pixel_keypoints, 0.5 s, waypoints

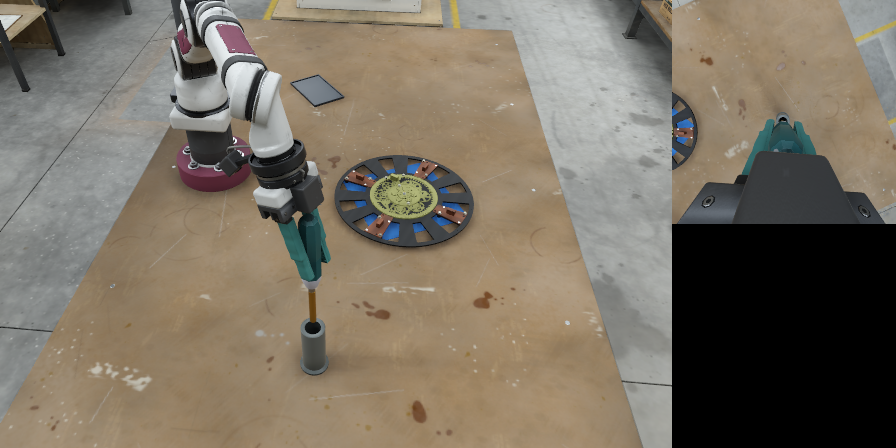R -30 52 738, 25 81 54, -57 57 -59, 28. Camera 1563, 0 -72 -69

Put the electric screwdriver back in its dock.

R454501563482594546474607569
